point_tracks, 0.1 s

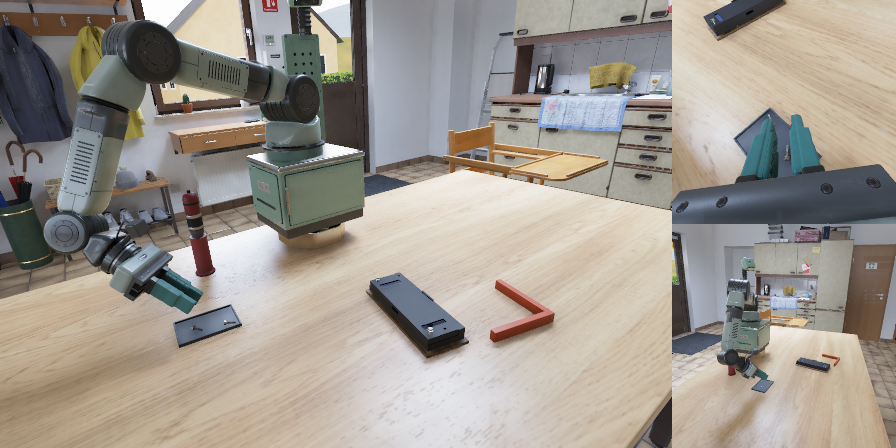R -261 136 671, 82 56 12, -12 38 -92, 18. Camera 1195, -6 -93 -37
0: (130.2, 262.4, 0.657)
1: (194.4, 293.2, 0.689)
2: (184.2, 305.2, 0.654)

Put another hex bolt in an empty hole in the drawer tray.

0: (132.0, 267.9, 0.682)
1: (192.6, 299.1, 0.702)
2: (180.3, 311.0, 0.667)
